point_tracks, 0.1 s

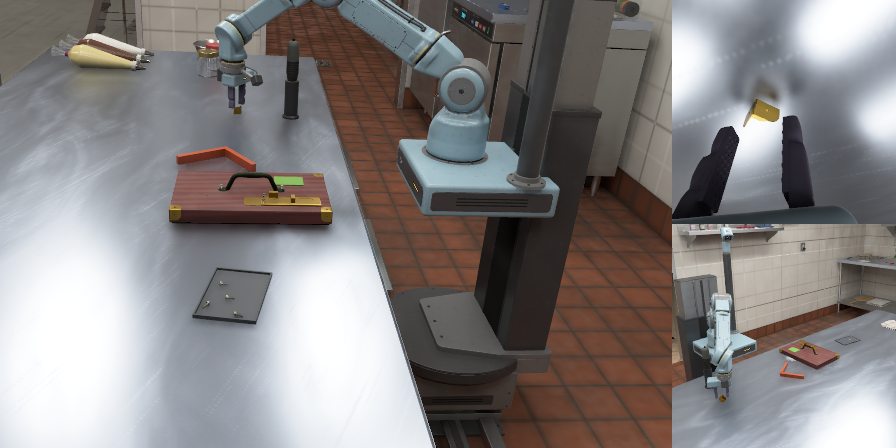R -289 -338 1955, -7 90 44, -44 37 -82, 38. Base. Camera 586, 7 -90 -43
0: (232.3, 59.6, 1.902)
1: (237.8, 100.1, 1.979)
2: (226.2, 104.7, 1.931)
base: (0.000, 0.000, 0.000)

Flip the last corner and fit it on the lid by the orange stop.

0: (232.4, 62.9, 1.906)
1: (238.0, 103.2, 1.982)
2: (226.4, 107.9, 1.934)
